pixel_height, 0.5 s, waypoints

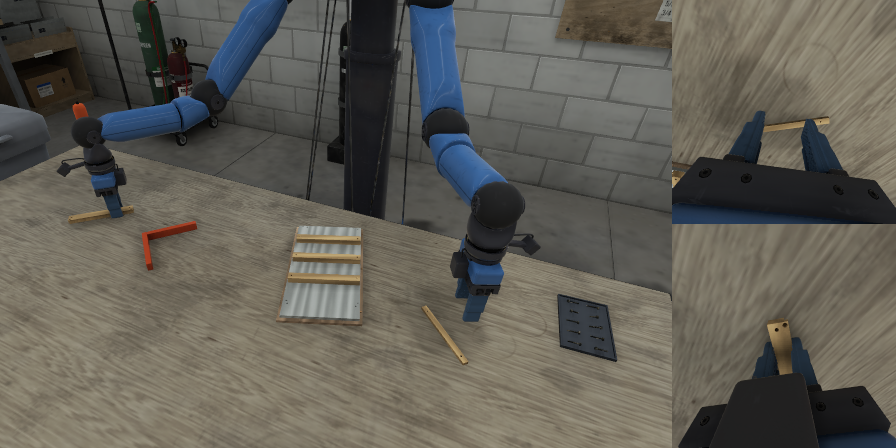R -588 646 971, 0 100 1, 34 1 -94, 21. L 251 590 576, -3 100 2, 1 2 -100, 48. Base. Camera 665, 0 58 82, 100 -1 0

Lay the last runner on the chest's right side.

R111194076500529491479 L424277099527437527501 B500500500
